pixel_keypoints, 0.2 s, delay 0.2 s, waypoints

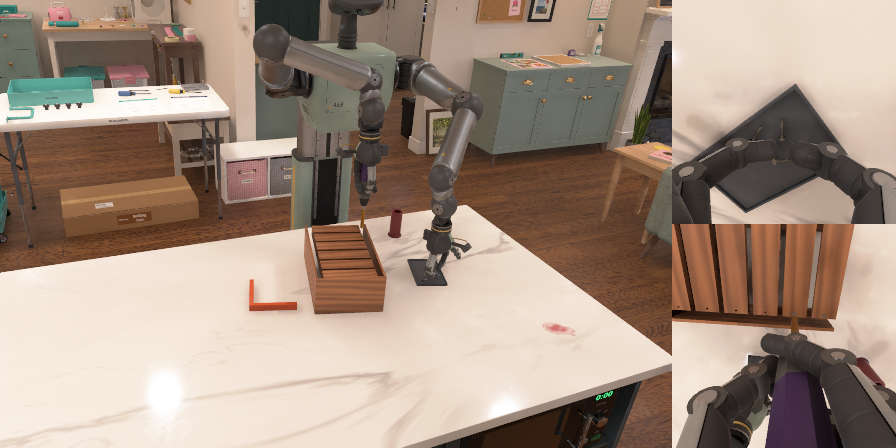R 90 -104 1713, -4 91 42, -27 -42 87, 23, tips 0 -11 144, 23 -8 141, 0 30 146, -23 -9 141. L 309 146 1793, -1 86 50, -60 40 -69, 8, tips 0 14 129, 23 -103 129, 0 -12 131, -23 -103 129. Base. Camera 1729, 5 -89 -46

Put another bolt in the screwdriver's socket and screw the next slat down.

R532388499531448504528443496t500525486i500500500m500465486r500500500 L602523503595576501601568505t500500500i500500500m500501500r500500500 B500500500
